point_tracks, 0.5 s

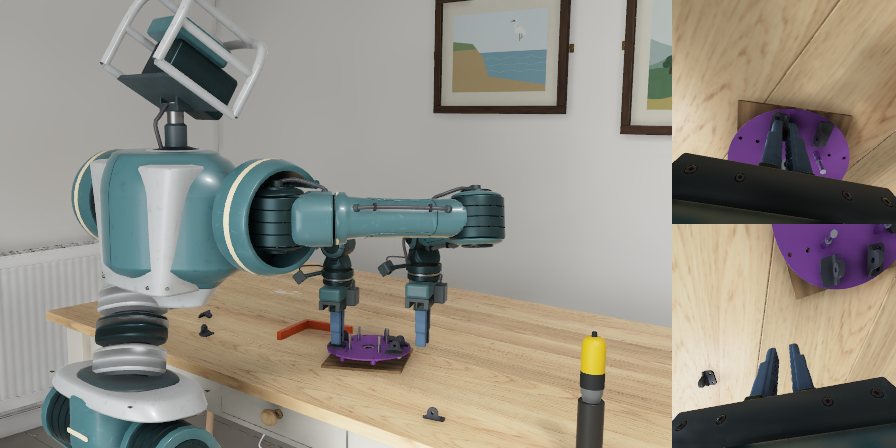R 171 226 1578, 0 99 15, 33 -14 93, 15. L 3 247 1733, -1 99 16, 32 -14 94, 6. Base. Camera 543, 0 -99 -14
0: (422.7, 278.0, 1.560)
1: (419.3, 340.0, 1.561)
2: (423.5, 335.1, 1.594)
10: (336.7, 282.6, 1.715)
11: (338.3, 334.9, 1.746)
12: (334.3, 338.3, 1.721)
base: (0.000, 0.000, 0.000)

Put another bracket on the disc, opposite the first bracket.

10: (336.4, 282.5, 1.716)
11: (339.0, 333.8, 1.754)
12: (332.9, 339.1, 1.715)
